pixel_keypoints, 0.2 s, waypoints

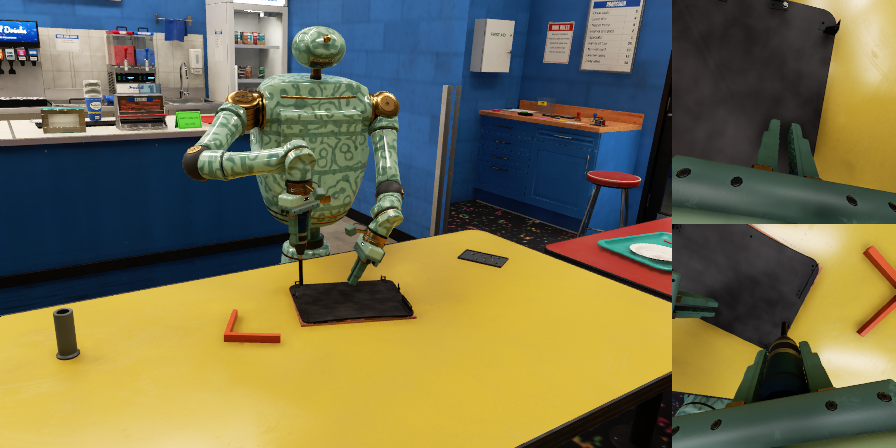R -93 34 1446, 1 96 29, -60 24 -76, 36. L 48 158 1566, -45 87 19, -20 -30 93, 12. Base. Camera 661, 3 -95 -30

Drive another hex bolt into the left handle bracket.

R463453499467518489461521508 L534532503514583503517589503 B500500500
